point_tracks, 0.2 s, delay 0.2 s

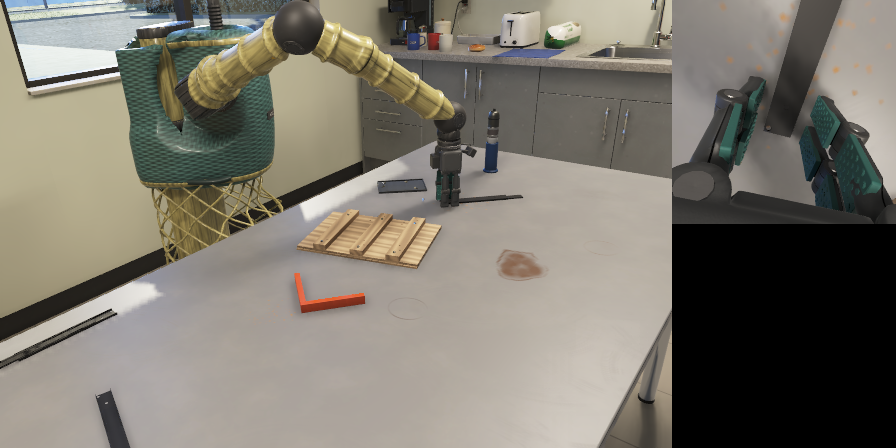R 319 -77 1534, 6 91 42, 6 41 -91, 44. Base. Camera 1374, -6 -91 -42
0: (447.6, 156.1, 1.484)
1: (443.6, 192.2, 1.563)
2: (449.2, 200.3, 1.505)
base: (0.000, 0.000, 0.000)

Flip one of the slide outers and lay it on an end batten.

0: (447.6, 155.8, 1.485)
1: (444.8, 193.5, 1.552)
2: (448.1, 198.4, 1.518)
